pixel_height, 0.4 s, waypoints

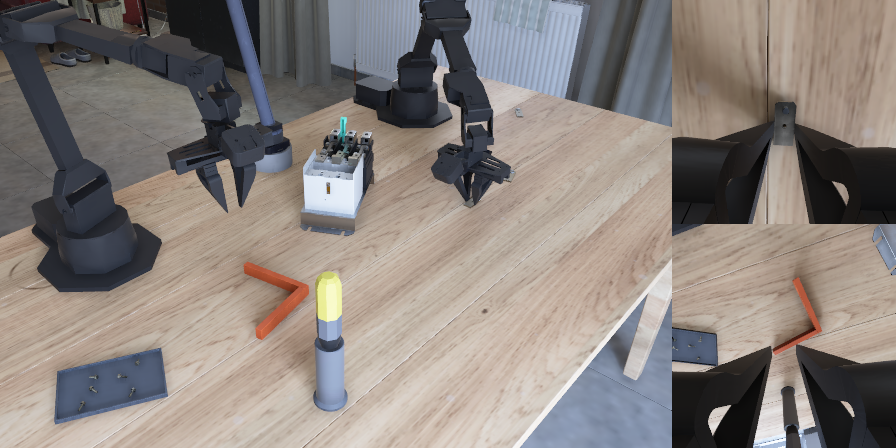R -161 474 800, 10 99 -6, 84 -5 54, 22. L 277 651 1106, 7 99 8, 70 1 -71, 16. Camera 664, 0 54 84, 100 1 0

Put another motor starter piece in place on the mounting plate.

R240200190506505497508 L470198016500500501490
